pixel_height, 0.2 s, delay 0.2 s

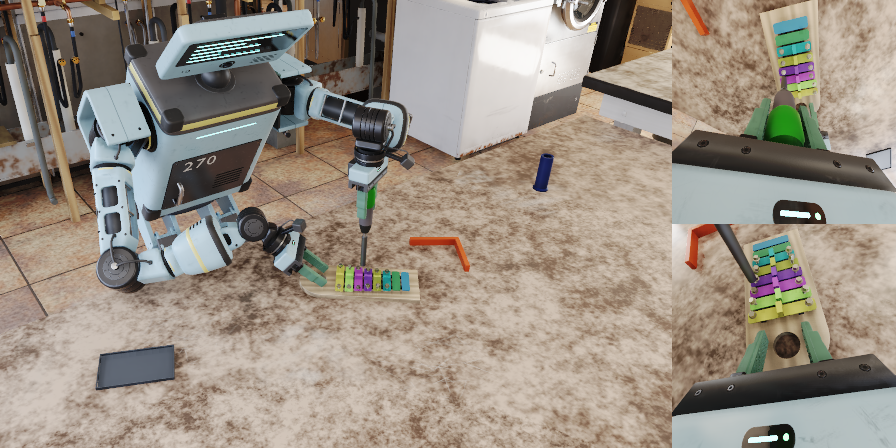R -10 888 1209, 77 63 -4, -5 0 -100, 48. L 89 720 1238, -1 100 0, -45 0 -89, 38. Base. Camera 915, 1 53 85, 100 -3 0

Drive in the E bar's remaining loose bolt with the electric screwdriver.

R321275022500500501500 L365207195500500500490 B500500500
